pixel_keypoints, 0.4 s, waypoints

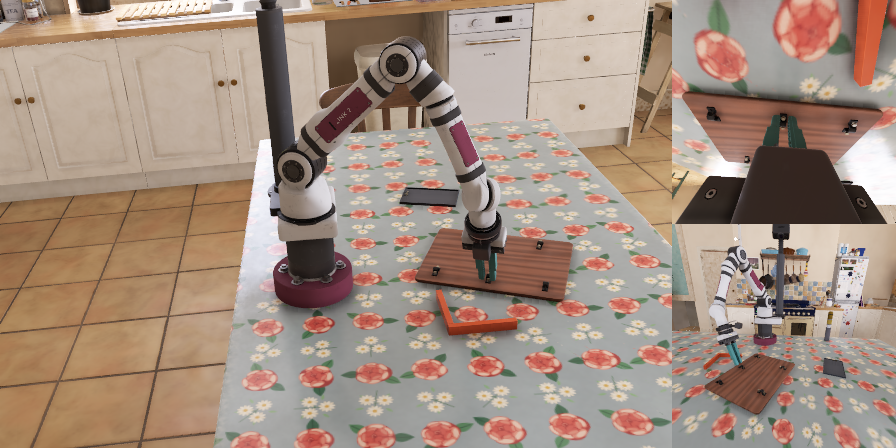R 315 104 1468, 21 65 74, -93 -10 35, 11. Camera 819, -7 -89 -46

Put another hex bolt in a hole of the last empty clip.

R646514498
